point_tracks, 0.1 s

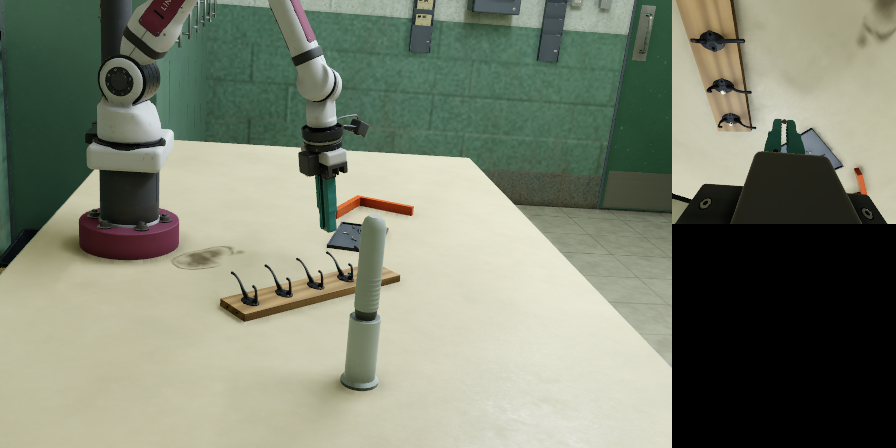R -14 -2 1374, 5 92 40, -58 -30 76, 6. Camera 1252, 8 -95 -31
0: (322.9, 155.8, 1.326)
1: (331.4, 224.4, 1.364)
2: (322.7, 219.9, 1.384)

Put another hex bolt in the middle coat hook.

0: (330.5, 157.2, 1.310)
1: (328.4, 228.4, 1.339)
2: (321.4, 224.9, 1.354)
